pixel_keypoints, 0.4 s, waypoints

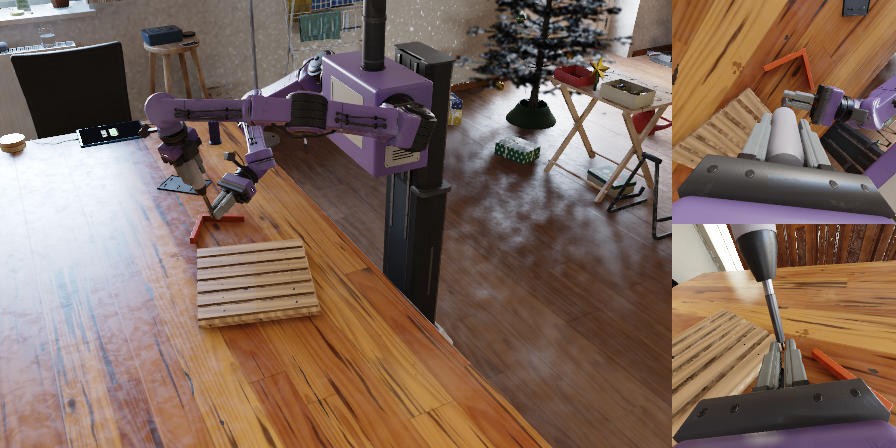R -327 -31 1777, -53 72 -45, -82 -29 50, 9. L -362 -126 1661, 18 66 73, 53 -69 49, 37. Base. Camera 987, 0 -86 -52

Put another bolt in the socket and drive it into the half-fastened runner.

R409429507388477507379472510 L339368487362414486351431488 B500500500
